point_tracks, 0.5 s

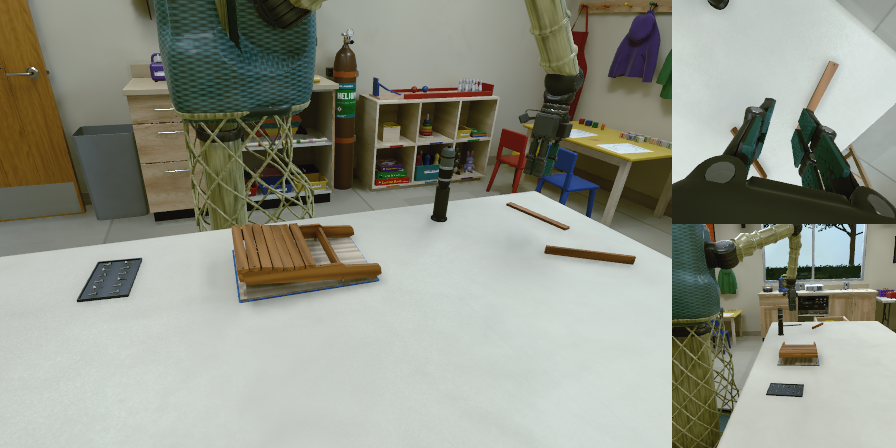R 559 -153 1121, -8 92 39, 81 -16 56, 34. Base. Camera 517, 2 -89 -45
0: (550.1, 123.3, 1.075)
1: (532.4, 168.3, 1.106)
2: (542.8, 166.6, 1.136)
base: (0.000, 0.000, 0.000)

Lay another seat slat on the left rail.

0: (558.5, 158.3, 1.120)
1: (541.5, 200.1, 1.161)
2: (552.9, 196.8, 1.186)
